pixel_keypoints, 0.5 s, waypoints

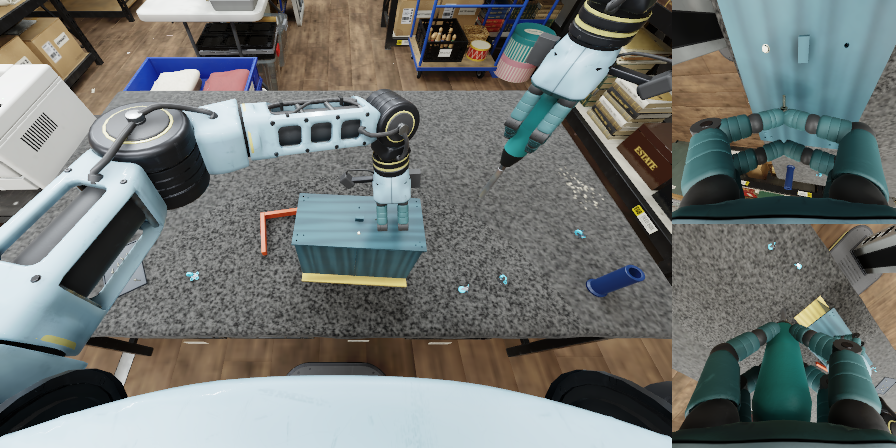R 289 -136 411, 1 53 85, -71 60 -37, 8, tips 21 -11 129, 19 13 129, -19 7 128, -19 -8 128. L 117 -5 552, 18 68 71, 13 -73 67, 0, tips 19 6 109, 19 -6 109, -19 -6 109, -19 6 109. Base. Head 0 58. Camera 1437, 0 -53 -85

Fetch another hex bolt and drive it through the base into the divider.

R747239496689361493683370501t497522488i500467478m500472479r500528480 L515426498544474492544486497t500497497i500505496m500506496r500494496 B500500500
